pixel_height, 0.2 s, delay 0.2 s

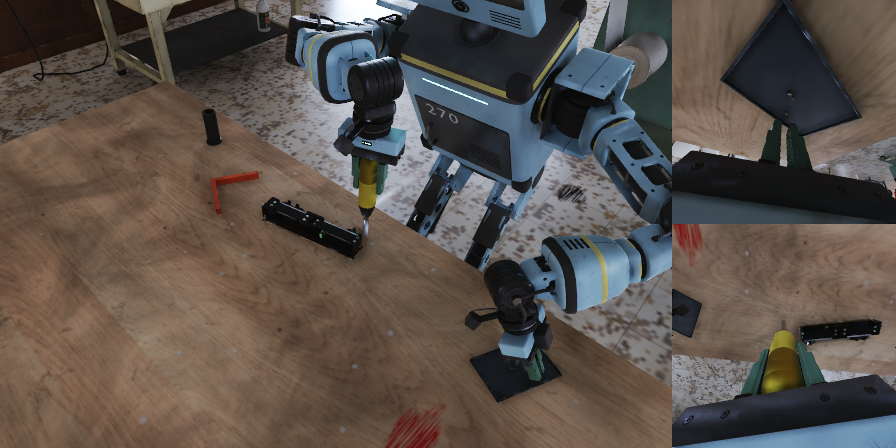R 65 594 744, 0 100 0, -91 0 41, 35. L 382 847 501, 40 88 -25, 54 0 84, 9. Base. Camera 879, 0 68 73, 100 -1 0

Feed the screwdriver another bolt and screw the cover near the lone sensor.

R368182287500500500491 L534372023500500500501 B500500500
